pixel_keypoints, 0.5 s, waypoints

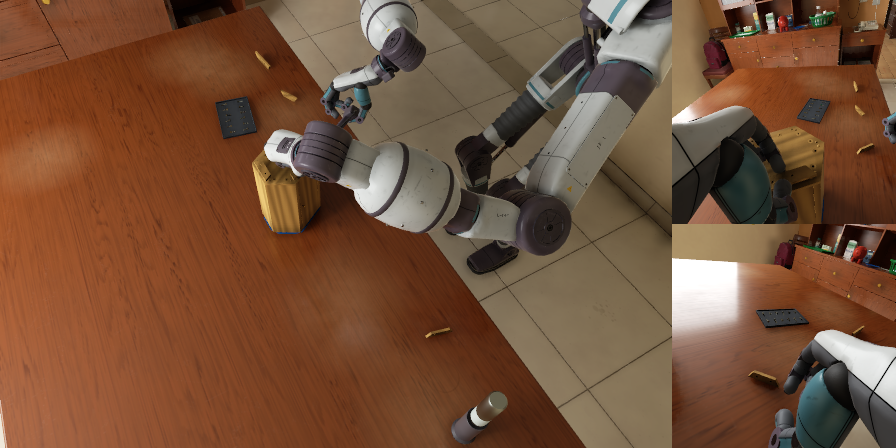R 19 -288 1350, -16 77 62, -91 -35 21, 12, tips 24 35 133, 26 80 136, 9 55 92. L -74 -125 1053, 18 26 95, 88 39 -27, 2, tips 25 -43 133, 27 -74 135, 8 -55 79. Base. Camera 1008, 1 -55 -83

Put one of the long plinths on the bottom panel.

Rt500501500m500500500 L451380501468416502463412500t501494497i501504498m500500500
